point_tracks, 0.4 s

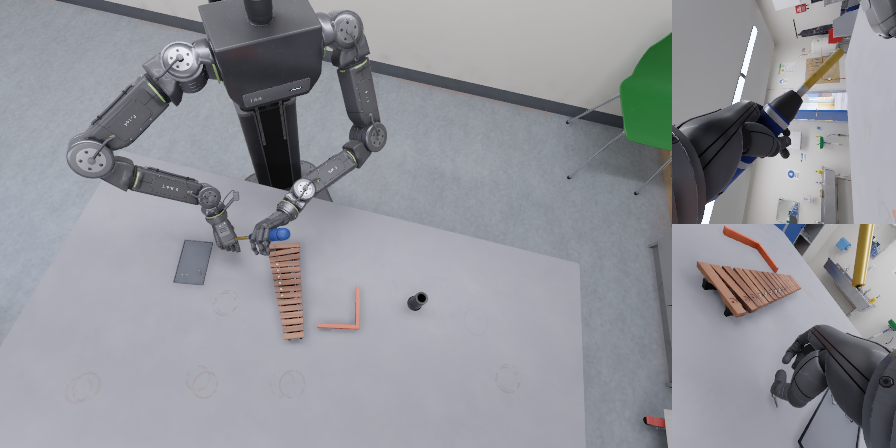R -328 66 1157, 2 42 91, 40 83 -39, 4, tips 15 28 90, 15 52 91, 5 36 62, -9 34 56, -18 33 50. L -196 77 964, -7 100 -2, 79 7 61, 0, tips 14 -47 101, 18 -60 104, 4 -34 103, -10 -49 102, -23 -47 90. Base. Camera 1137, 5 -40 -92
0: (224.5, 228.1, 1.048)
1: (234.6, 239.9, 1.162)
2: (236.7, 245.9, 1.153)
3: (0.015, 0.028, 0.090)
4: (0.015, 0.052, 0.091)
5: (0.005, 0.036, 0.062)
6: (-0.009, 0.034, 0.056)
7: (-0.018, 0.033, 0.050)
10: (267.2, 207.4, 0.967)
11: (267.0, 251.0, 0.970)
12: (260.4, 250.8, 0.958)
13: (0.014, -0.047, 0.101)
14: (0.018, -0.060, 0.104)
15: (0.004, -0.034, 0.103)
16: (-0.010, -0.049, 0.102)
17: (-0.023, -0.047, 0.090)
base: (0.000, 0.000, 0.000)

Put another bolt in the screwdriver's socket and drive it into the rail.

0: (216.4, 225.6, 1.052)
1: (225.4, 236.7, 1.166)
2: (225.9, 243.3, 1.157)
6: (-0.009, 0.034, 0.055)
7: (-0.018, 0.032, 0.049)
10: (266.9, 211.9, 0.980)
11: (267.7, 254.4, 0.992)
12: (261.4, 254.7, 0.979)
13: (0.013, -0.060, 0.095)
14: (0.019, -0.056, 0.104)
15: (0.004, -0.030, 0.101)
17: (-0.022, -0.047, 0.090)
base: (0.000, 0.000, 0.001)
